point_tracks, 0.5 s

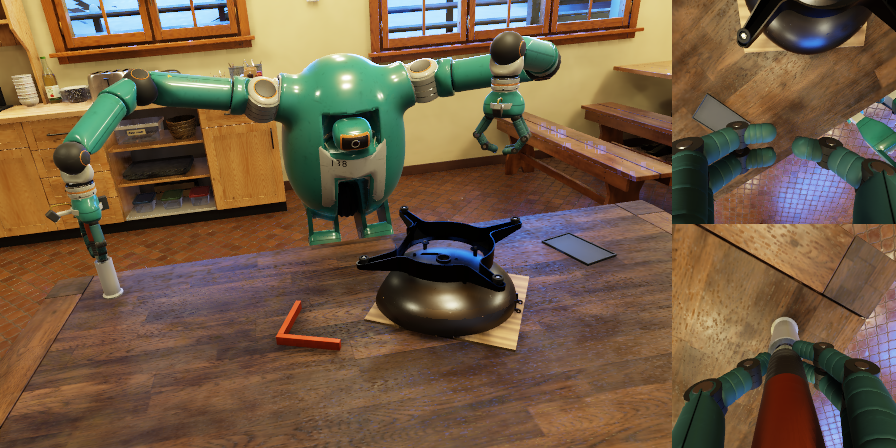R -568 68 1161, 6 91 41, -62 -29 73, 18, tips 0 -18 146, 12 16 146, -12 18 146. L 389 -168 1143, 7 91 42, -86 -16 49, 13, tips 0 15 129, 12 -15 131, -12 -14 130. Base. Camera 614, -8 -91 -41
0: (85.2, 205.0, 1.112)
1: (101.0, 253.8, 1.147)
2: (96.7, 248.6, 1.175)
3: (0.000, -0.018, 0.146)
4: (0.012, 0.016, 0.146)
5: (-0.012, 0.018, 0.146)
10: (502.9, 101.0, 1.093)
11: (492.4, 151.7, 1.151)
12: (506.5, 152.8, 1.135)
13: (0.000, 0.015, 0.129)
14: (0.012, -0.015, 0.131)
15: (-0.012, -0.014, 0.130)
base: (0.000, 0.000, 0.000)

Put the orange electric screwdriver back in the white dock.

0: (86.5, 207.2, 1.115)
1: (101.3, 254.8, 1.156)
2: (98.8, 251.6, 1.172)
3: (0.000, 0.002, 0.137)
4: (0.012, 0.003, 0.141)
5: (-0.012, 0.001, 0.140)
10: (503.0, 101.0, 1.093)
11: (492.4, 151.7, 1.151)
12: (506.6, 152.8, 1.135)
14: (0.012, -0.015, 0.130)
15: (-0.012, -0.013, 0.130)
